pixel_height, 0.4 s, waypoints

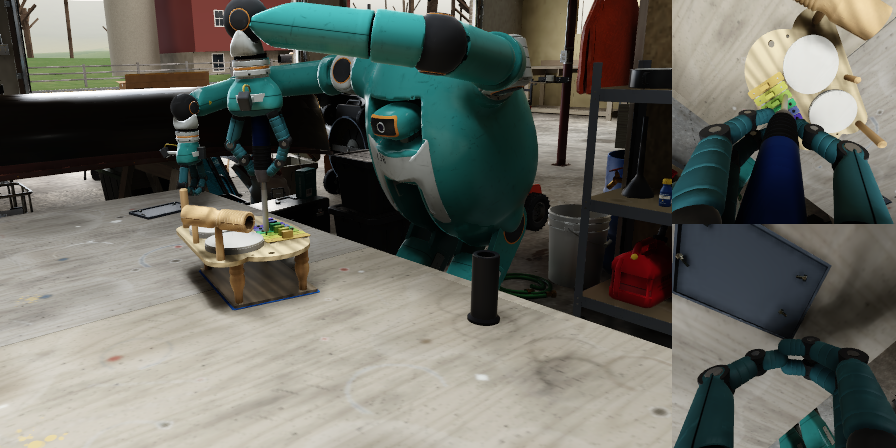R -394 346 1585, 0 100 0, 24 0 97, 0, tips 0 -5 128, 12 3 129, -12 4 130. L -129 172 1004, 4 100 3, -99 4 13, 17, tips 0 18 145, 12 -18 146, -12 -15 147. Base. Camera 383, -1 26 96, 100 3 0

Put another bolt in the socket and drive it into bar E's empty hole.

R192195037t500501499i500499500m500498499 L262166209500500500485t500474487i500527487m500515494 B500500500
